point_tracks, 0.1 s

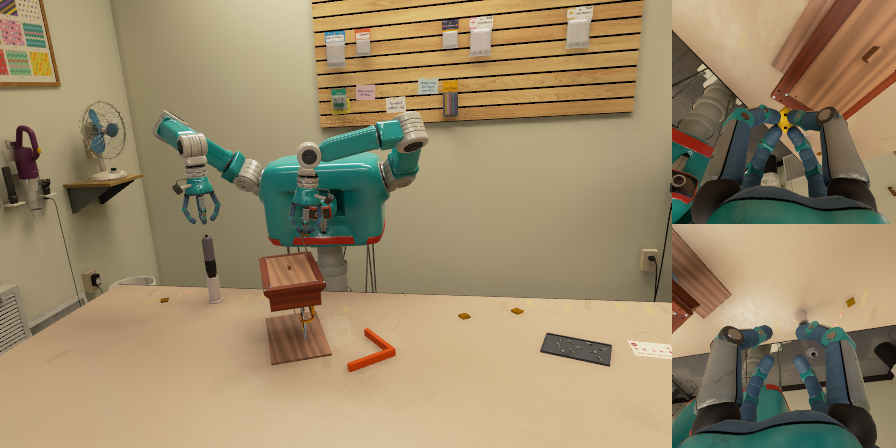R -395 -17 1410, 6 96 27, -37 -23 90, 38, tips 0 -26 123, 26 0 123, 0 26 123, -26 0 123. L -88 15 1364, -6 96 28, 3 28 -96, 13, tips 0 14 121, 14 0 121, 0 -12 120, -15 0 121. Base. Camera 643, -7 -96 -27
0: (196.2, 177.4, 1.378)
1: (203.1, 219.4, 1.384)
2: (200.8, 215.2, 1.437)
3: (0.000, -0.026, 0.123)
4: (0.026, 0.000, 0.123)
5: (0.000, 0.026, 0.123)
6: (-0.026, 0.000, 0.123)
10: (306.3, 187.5, 1.330)
11: (304.2, 230.1, 1.348)
12: (304.6, 226.7, 1.379)
13: (0.000, 0.014, 0.121)
14: (0.014, 0.000, 0.121)
15: (0.000, -0.012, 0.120)
16: (-0.015, 0.000, 0.121)
base: (0.000, 0.000, 0.000)

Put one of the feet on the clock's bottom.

0: (196.1, 177.4, 1.378)
1: (203.1, 219.5, 1.384)
2: (200.8, 215.2, 1.437)
3: (0.000, -0.027, 0.123)
5: (0.000, 0.025, 0.123)
10: (303.5, 189.6, 1.335)
11: (305.1, 231.6, 1.358)
12: (304.7, 229.6, 1.377)
13: (0.000, 0.003, 0.115)
14: (-0.004, 0.000, 0.110)
15: (0.000, 0.004, 0.110)
16: (0.003, 0.000, 0.110)
